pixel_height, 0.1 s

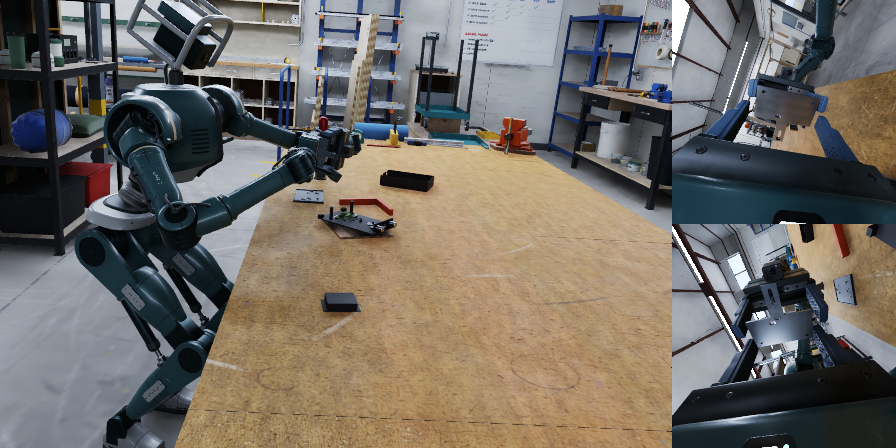R -43 296 1582, 12 -1 99, -13 99 3, 77. L -14 300 1590, -36 -3 -93, -14 99 3, 91. Base. Camera 511, 2 30 95, 100 -6 0

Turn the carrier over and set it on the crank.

R312150215500500500492 L323152211499500501493 B500500500
